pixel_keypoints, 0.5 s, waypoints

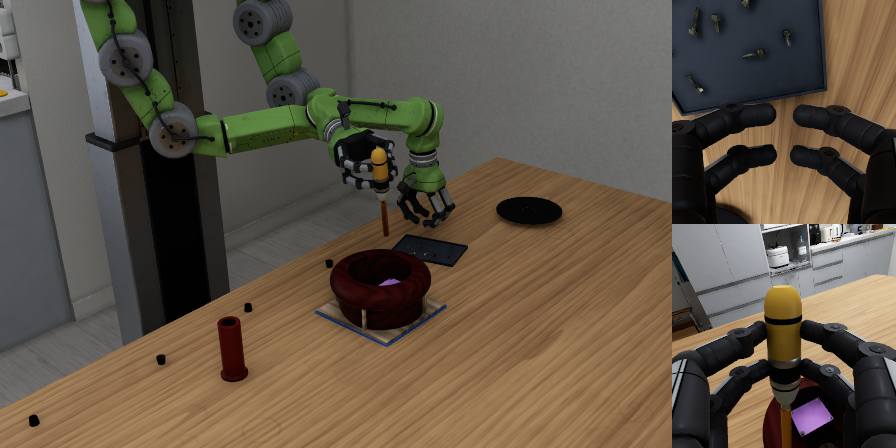R 79 -98 1609, 43 49 -75, -89 35 -28, 21, tips 18 -19 145, 18 19 145, -18 19 145, -18 -19 145. L 202 -4 1937, 9 87 49, -76 -25 60, 11, tips 18 14 130, 18 -14 131, -18 -13 131, -18 13 130. Base. Camera 883, -4 -90 -43

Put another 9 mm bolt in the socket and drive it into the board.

R499376511530430520519440527t500528486i499461477m499459475r499538479 L574439489t500500500i500500500m500500500r500500500 B500500500
